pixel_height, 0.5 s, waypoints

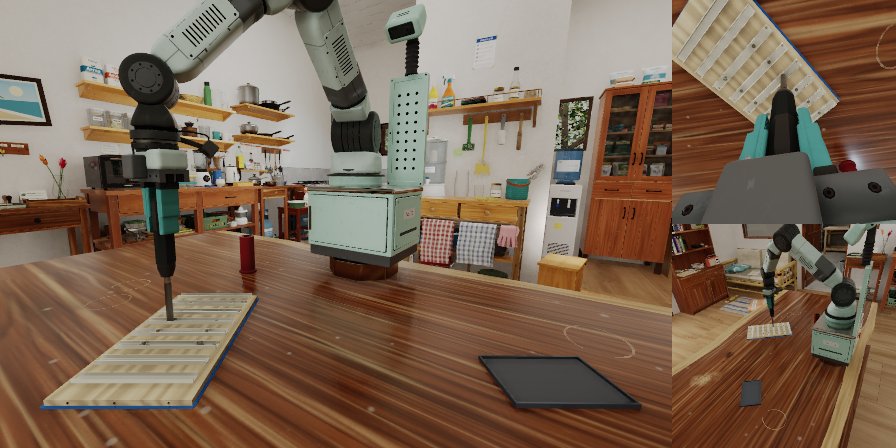R -291 86 501, -1 100 1, -84 -1 54, 28. Camera 270, 0 16 99, 100 -1 0

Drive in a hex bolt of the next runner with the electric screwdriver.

R195233171506500539472
